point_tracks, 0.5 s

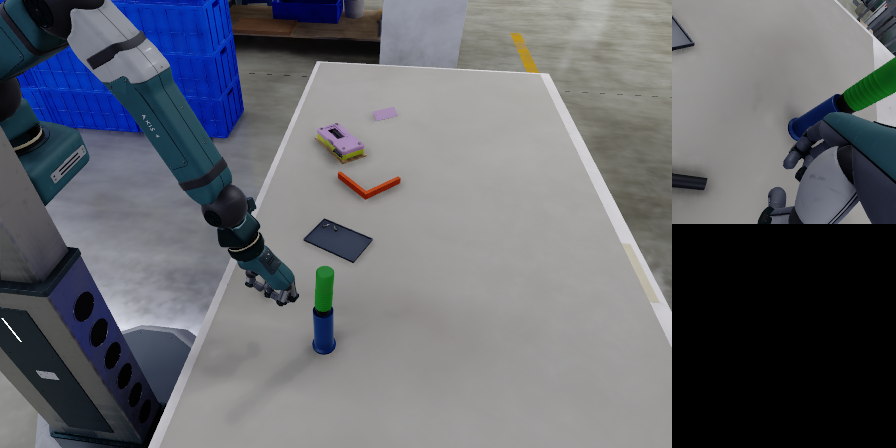R -137 145 913, -27 65 71, 89 45 -7, 14, tips 17 26 106, 17 67 108, 6 43 74. Base. Camera 1551, 0 -75 -66
0: (277.7, 260.2, 0.827)
1: (259.5, 291.3, 0.914)
2: (274.4, 299.2, 0.912)
3: (0.017, 0.026, 0.106)
4: (0.017, 0.067, 0.108)
5: (0.006, 0.043, 0.074)
base: (0.000, 0.000, 0.000)

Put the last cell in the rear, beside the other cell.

0: (281.3, 271.3, 0.850)
1: (263.2, 300.8, 0.937)
2: (277.7, 308.4, 0.934)
3: (0.017, 0.027, 0.106)
5: (0.006, 0.044, 0.074)
